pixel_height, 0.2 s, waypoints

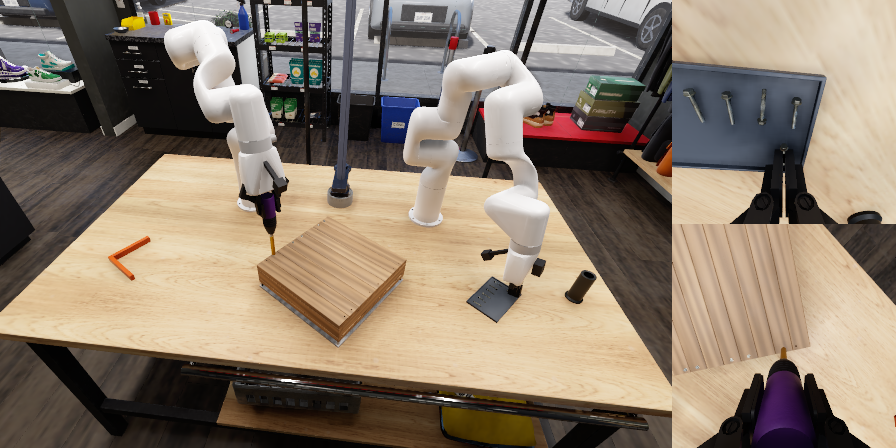R -161 536 738, 12 98 -16, -80 -1 -60, 36. L 543 777 684, 13 99 -11, 67 -1 74, 2. Camera 807, 2 63 78, 100 -3 0

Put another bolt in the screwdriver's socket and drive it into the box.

R268206263501500501464 L514287030500500500498
